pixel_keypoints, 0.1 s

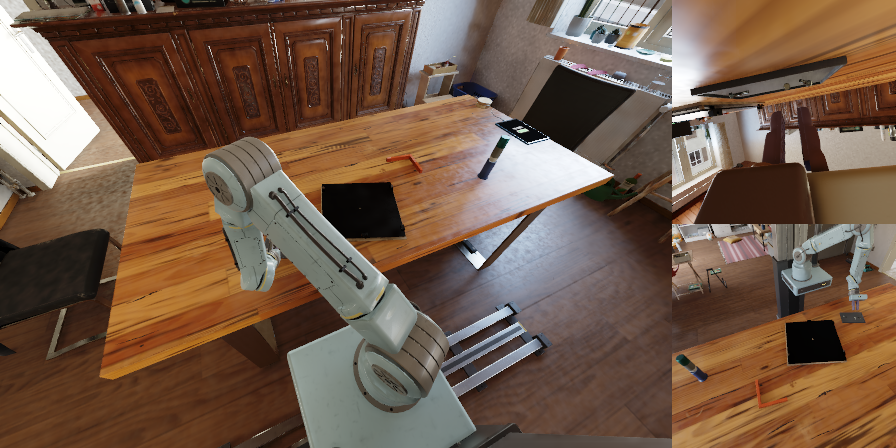R -203 84 824, 2 -24 97, -100 -2 2, 14. Base. Camera 738, 0 -64 -77

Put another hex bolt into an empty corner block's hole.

R430554507
